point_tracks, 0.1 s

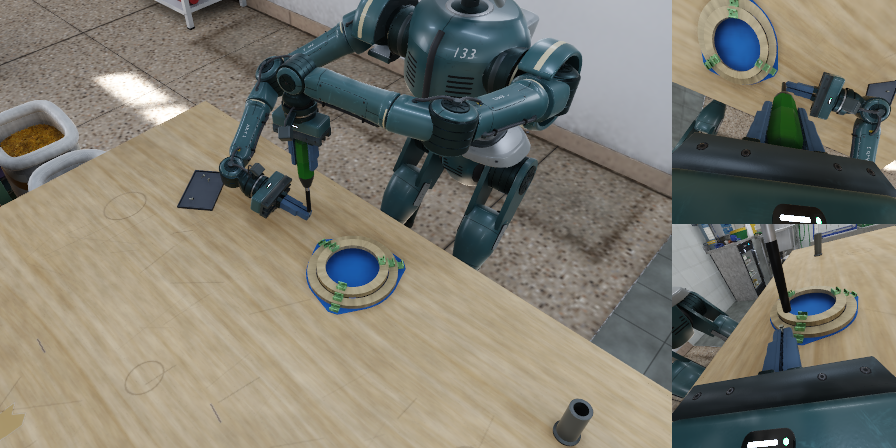R -73 -26 1329, 86 48 -15, -47 65 -60, 2. L -67 -134 1187, 3 70 72, -87 -34 36, 33. Base. Camera 1759, -3 -70 -72
0: (262.1, 188.4, 1.347)
1: (306.7, 209.4, 1.335)
2: (302.1, 215.1, 1.322)
10: (299.4, 113.0, 1.100)
11: (293.0, 156.5, 1.196)
12: (314.3, 163.9, 1.177)
base: (0.000, 0.000, 0.000)

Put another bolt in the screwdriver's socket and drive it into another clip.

0: (265.7, 191.3, 1.350)
1: (310.0, 211.8, 1.333)
2: (305.6, 217.2, 1.321)
10: (299.5, 113.7, 1.102)
11: (299.6, 159.3, 1.191)
12: (307.6, 162.1, 1.184)
